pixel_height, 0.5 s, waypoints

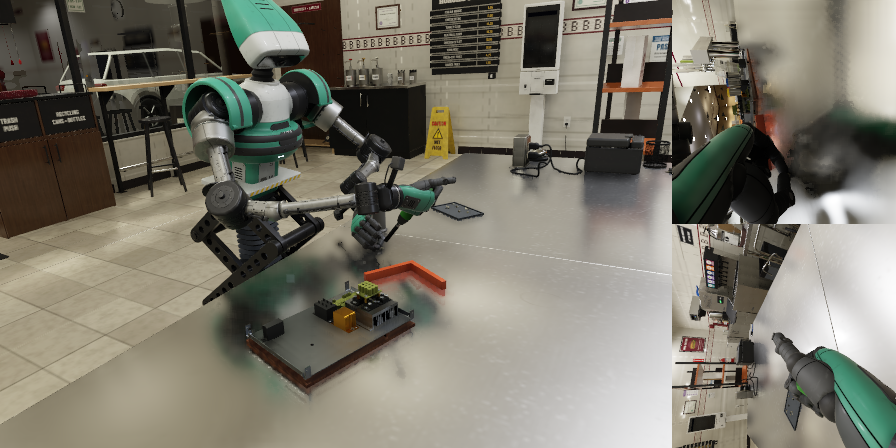R 212 300 1177, 35 -20 91, 83 52 -21, 0, tips 66 95 80, 22 46 77, 5 44 76, -11 42 75, -29 45 75. L 92 480 1181, 64 66 -39, 52 0 85, 0, tips 17 -39 106, 19 -51 108, 6 -45 65, -10 -42 58, -21 -41 53. Base. Camera 484, -2 32 95, 100 6 0

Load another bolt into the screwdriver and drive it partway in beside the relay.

R422169218490512494500t498501500i500501497m500501497r500501498l500500499 L386224060498491515500t500502500i499496500m500500504r500500502l501503503 B500500500
